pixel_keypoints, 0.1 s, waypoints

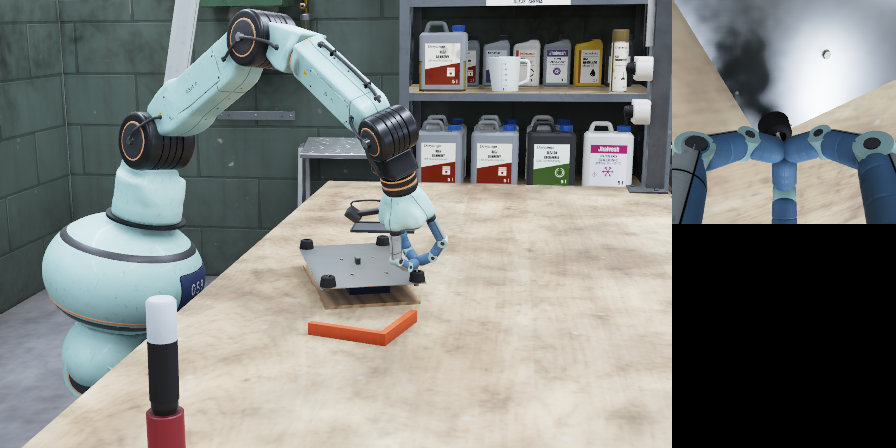R 141 70 1635, 23 86 46, 60 -49 63, 0, tips 0 -8 132, 7 4 132, -7 4 132. Base. Camera 1244, -1 -98 -21

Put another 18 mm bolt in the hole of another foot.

R568467500577563499583554500t500502499i499500500m500499500 B500499500
